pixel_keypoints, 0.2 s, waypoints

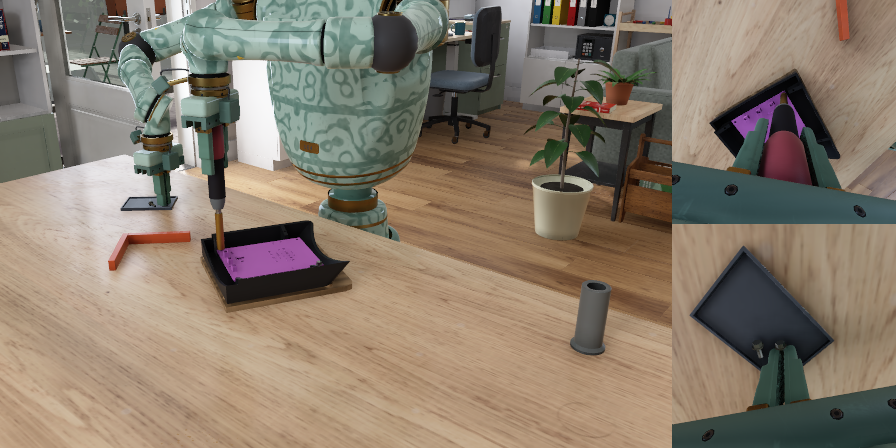R -392 -56 1532, 1 93 37, 49 -32 81, 4. L -207 -102 1152, -1 93 37, 37 -34 87, 34. Base. Camera 1284, 0 -93 -37

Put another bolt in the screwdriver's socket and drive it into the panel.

R323386500326463501331460498 L374310502386408498372419506 B500500500
